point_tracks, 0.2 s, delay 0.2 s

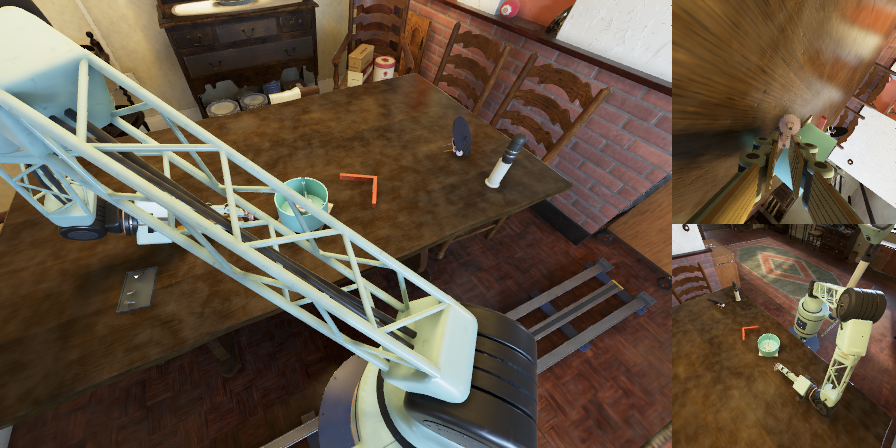R -305 -22 815, 84 -3 54, 18 -93 -33, 16. Base. Camera 670, 0 -61 -79
0: (189.1, 216.1, 0.750)
1: (233.8, 221.1, 0.821)
2: (234.4, 210.0, 0.809)
base: (0.000, 0.000, 0.000)

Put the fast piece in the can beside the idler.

0: (189.0, 215.9, 0.750)
1: (233.8, 218.5, 0.818)
2: (234.2, 212.3, 0.811)
